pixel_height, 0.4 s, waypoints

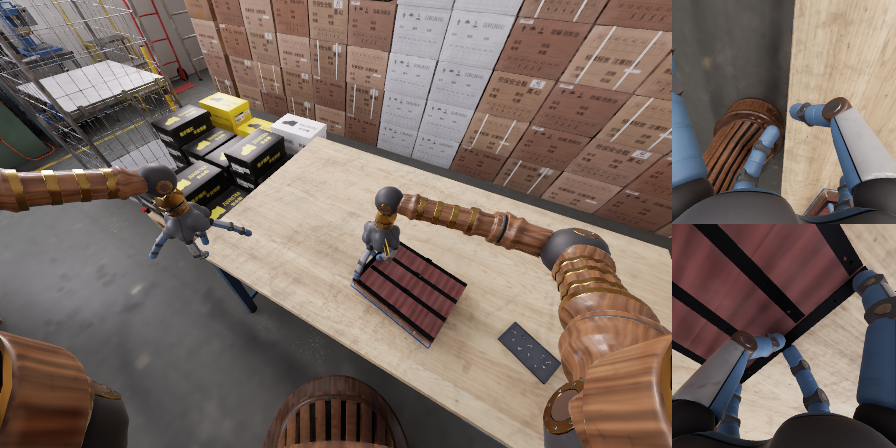R 151 770 490, 0 100 0, -74 0 67, 3, tips 0 -11 178, 115 0 177, 0 11 179, -116 0 177. L -434 668 456, -1 100 -1, -31 0 95, 28, tips 0 24 179, 146 0 157, 0 -24 179, -146 0 157. Base. Head 0 50. Camera 834, 0 77 64, 100 0 0

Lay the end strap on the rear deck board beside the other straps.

R375254065500500500504t500498500i500500500m500503500r499500500 L204246166500500500499t500500500i500500501m500500500r501500501 B500500500 E499501
